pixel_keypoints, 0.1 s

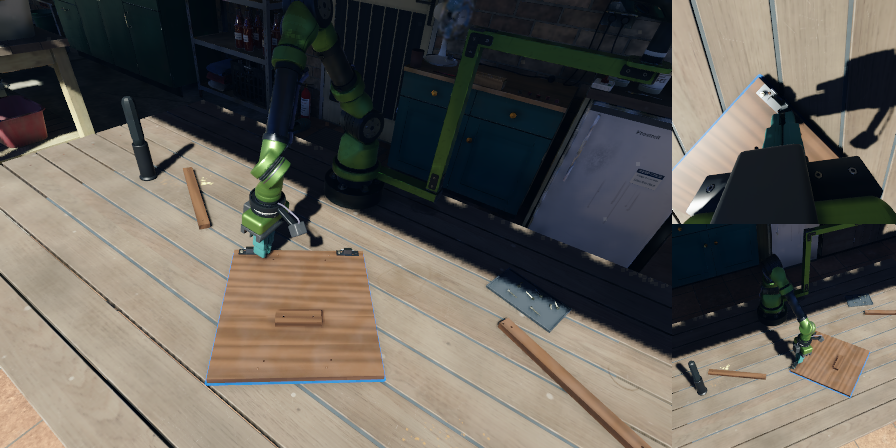R -161 54 813, -20 71 68, 50 -52 69, 6. Camera 593, 8 -78 -62

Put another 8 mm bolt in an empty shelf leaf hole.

R430477503423540505429533500
